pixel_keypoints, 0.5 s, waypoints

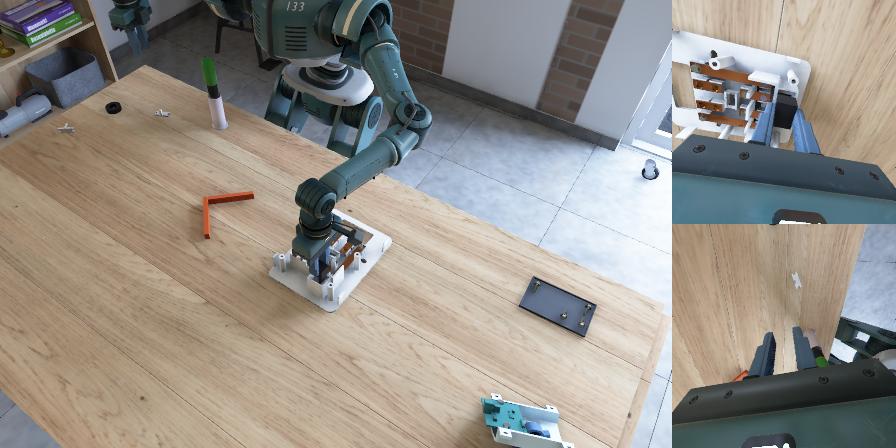R -522 -473 1438, 1 66 75, 34 -70 62, 24. L -37 89 1165, 0 66 75, -59 61 -53, 24. Base. Camera 1027, 0 -66 -75

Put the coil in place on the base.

R292171500 L480509506479568511484558500 B500500500
